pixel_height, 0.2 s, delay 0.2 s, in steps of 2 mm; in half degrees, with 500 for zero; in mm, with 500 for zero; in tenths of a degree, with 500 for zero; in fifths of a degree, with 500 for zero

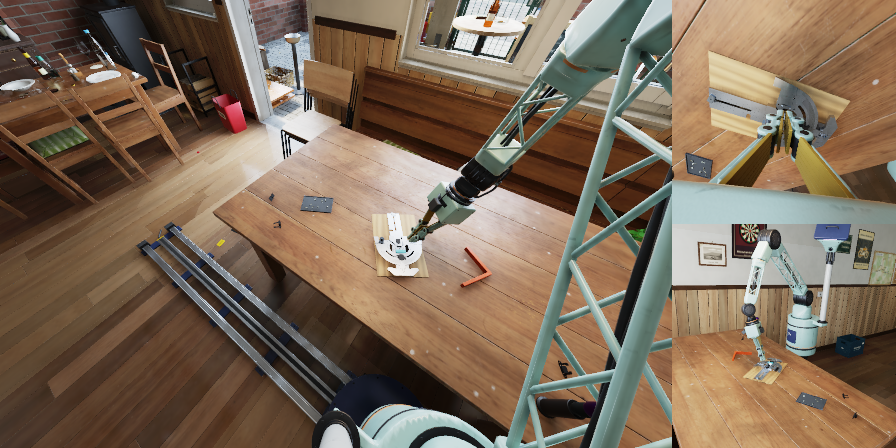R 307 735 487, -32 95 -3, 17 3 -99, 3. Base. Head 34 53. Camera 1576, 0 80 60, 100 0 0

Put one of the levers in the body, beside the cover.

R401230429497446509551 B500500500
